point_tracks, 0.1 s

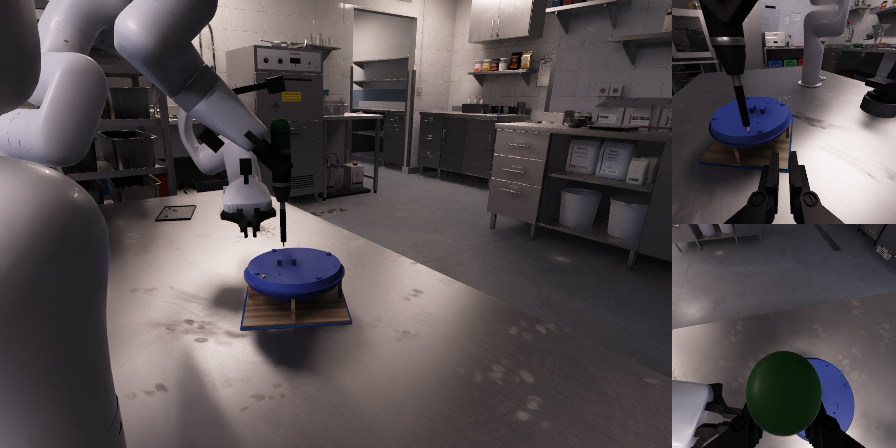R -106 -109 697, 65 59 47, 38 29 -88, 33. L -173 3 815, 22 51 -83, -97 6 -22, 10. Camera 343, 1 -95 -30
0: (218.0, 108.6, 0.640)
1: (269.4, 157.3, 0.720)
2: (276.9, 162.1, 0.674)
10: (246.2, 196.8, 0.915)
11: (241.0, 224.8, 0.812)
12: (256.3, 223.8, 0.819)

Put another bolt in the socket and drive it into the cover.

0: (217.6, 109.8, 0.640)
1: (271.4, 159.8, 0.706)
2: (274.2, 161.6, 0.688)
10: (246.3, 196.7, 0.915)
11: (241.1, 224.7, 0.812)
12: (256.4, 223.7, 0.819)
